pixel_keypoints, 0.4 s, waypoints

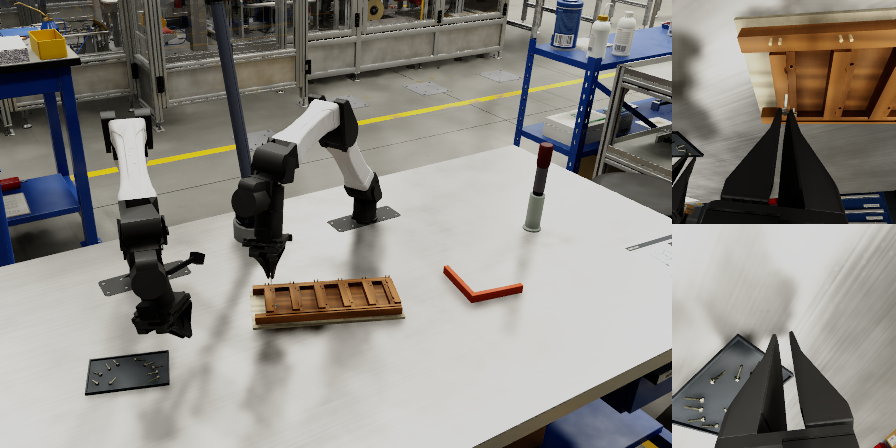R -287 207 1324, 21 91 37, 94 -8 -34, 11. L -138 104 1464, -6 98 20, 99 8 -9, 6. Camera 873, 2 -88 -48

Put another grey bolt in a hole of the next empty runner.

R300603473299694462314696463 L438494504440577506431576505
